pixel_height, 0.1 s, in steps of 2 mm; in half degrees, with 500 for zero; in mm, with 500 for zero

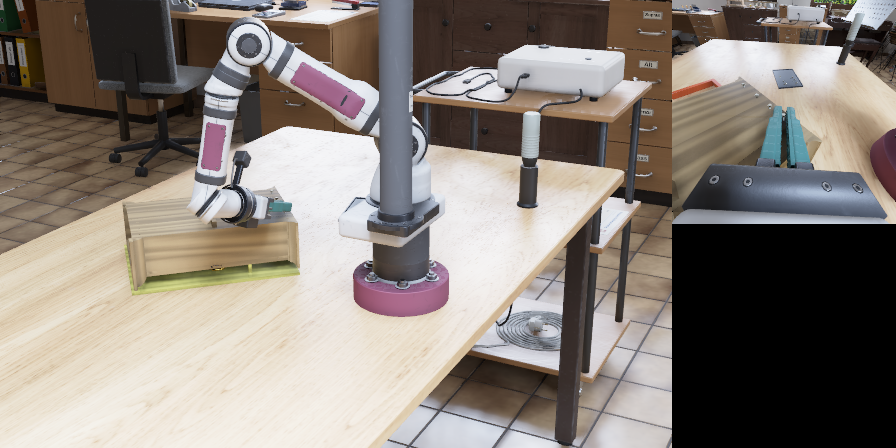R -116 640 1789, 47 33 82, 86 4 -51, 6. Camera 1517, -1 35 93, 100 2 0

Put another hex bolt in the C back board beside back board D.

R282205439500500500515
